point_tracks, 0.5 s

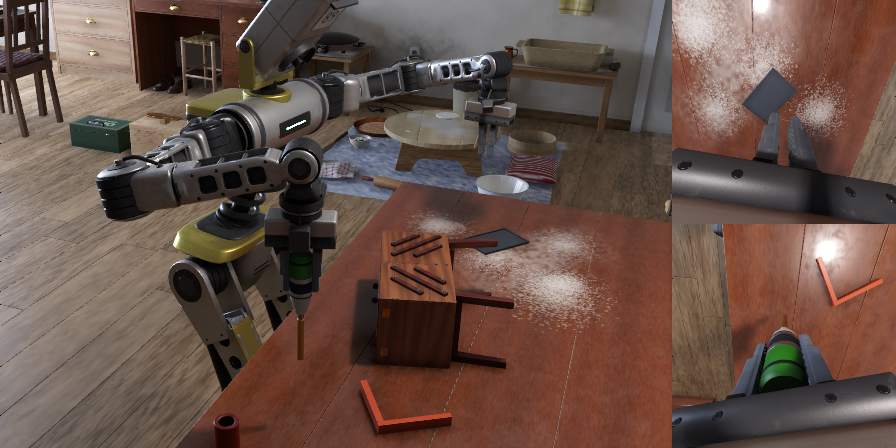R -57 95 1276, -2 91 41, 100 4 -3, 37. L 364 -179 1914, -3 91 41, -87 -23 45, 12. Base. Camera 885, 2 -91 -41
0: (300.5, 213.8, 1.226)
1: (282.7, 280.8, 1.277)
2: (317.6, 282.3, 1.275)
10: (490.4, 101.1, 1.864)
11: (478.8, 148.0, 1.921)
12: (491.2, 150.4, 1.907)
base: (0.000, 0.000, 0.000)

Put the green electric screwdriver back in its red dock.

0: (248.9, 237.5, 1.139)
1: (243.9, 309.0, 1.189)
2: (257.1, 309.6, 1.188)
10: (490.1, 101.1, 1.864)
11: (478.6, 148.0, 1.921)
12: (491.0, 150.4, 1.907)
